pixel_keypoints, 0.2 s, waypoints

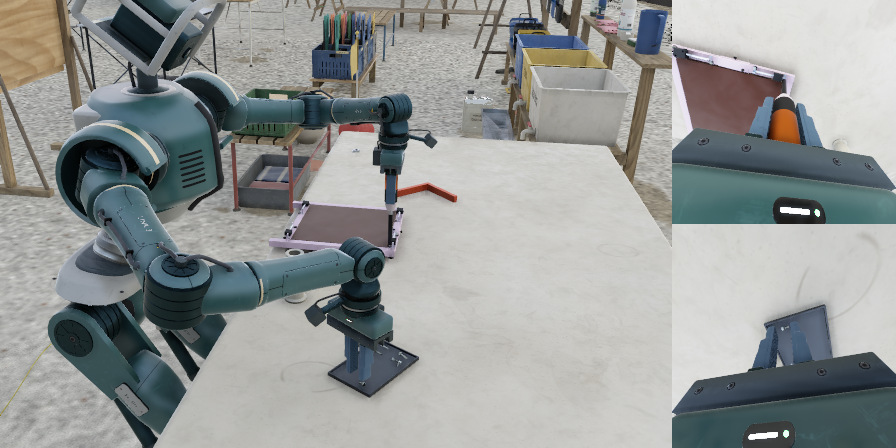R 38 247 1153, 0 91 41, -69 -30 66, 19. L 130 -66 1577, 0 91 41, -17 40 -90, 30. Base. Camera 738, 1 -91 -41

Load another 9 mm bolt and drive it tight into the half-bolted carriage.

R523624500 L556386501554461510554457493 B500500500
